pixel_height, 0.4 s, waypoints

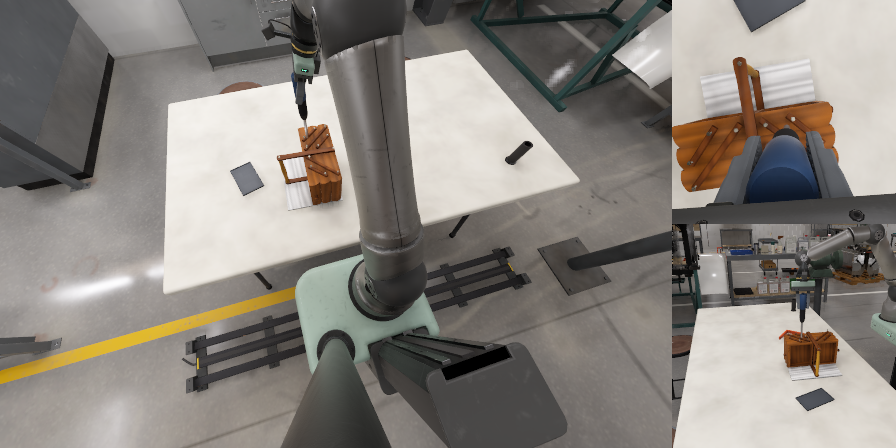R -112 459 627, -26 97 -3, -14 0 99, 34. Base. Camera 805, 0 91 40, 100 0 0

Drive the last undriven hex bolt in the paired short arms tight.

R295093346500500500490
